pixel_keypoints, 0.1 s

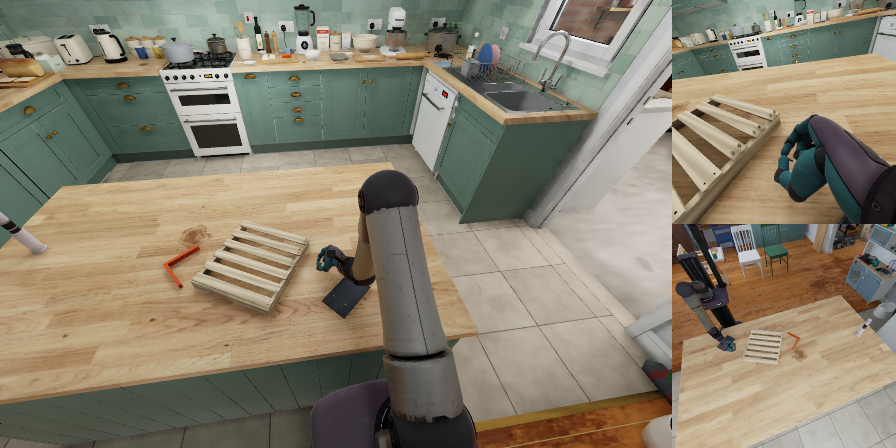R -68 140 936, -71 43 56, 9 -73 68, 0, tips 18 38 106, 19 53 108, 6 44 69, -10 41 62, -21 39 56. Base. Camera 807, 0 -71 -71

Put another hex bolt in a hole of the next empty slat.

R496555476470562488473555487t500501499i500499499m500500501r500500500l500500500 B500500500
